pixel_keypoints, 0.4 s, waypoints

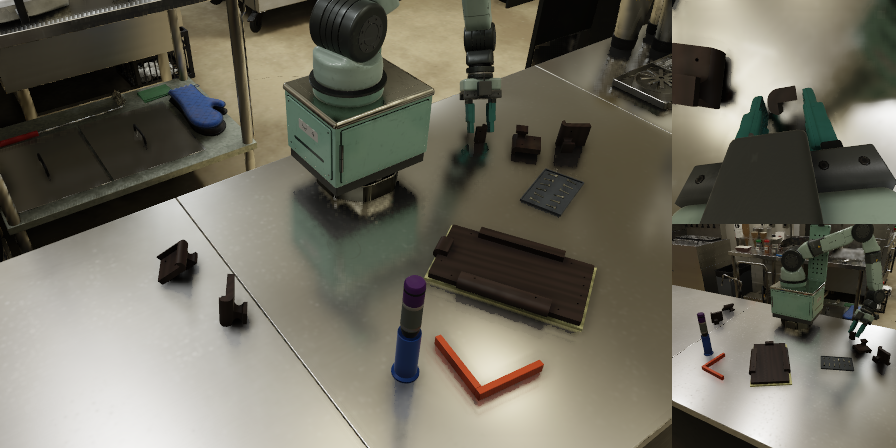R 369 -245 1589, 4 99 13, -100 5 -5, 41. Camera 882, 0 -76 -65

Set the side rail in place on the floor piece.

R649284460657352490631354490
